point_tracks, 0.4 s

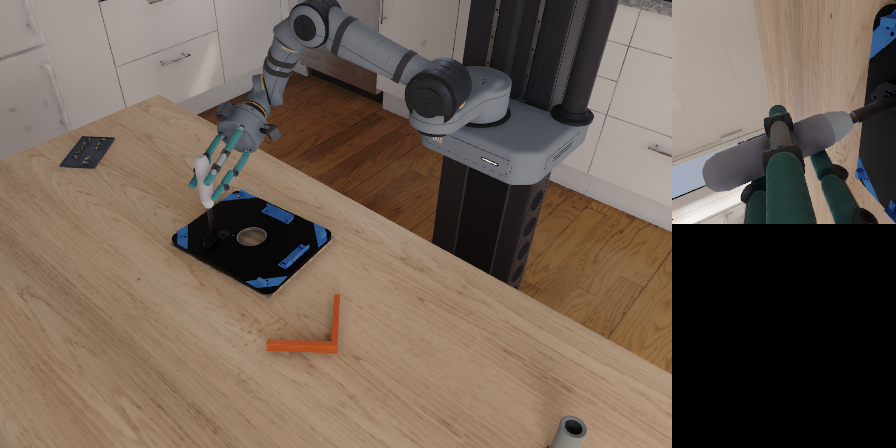R -268 -80 1236, -37 78 -50, -36 38 85, 45. Base. Camera 1651, 0 -77 -64
0: (232.2, 143.2, 1.297)
1: (208.7, 177.6, 1.209)
2: (203.2, 191.0, 1.264)
base: (0.000, 0.000, 0.000)

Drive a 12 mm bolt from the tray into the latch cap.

0: (231.5, 141.2, 1.292)
1: (207.7, 177.8, 1.212)
2: (203.3, 188.0, 1.255)
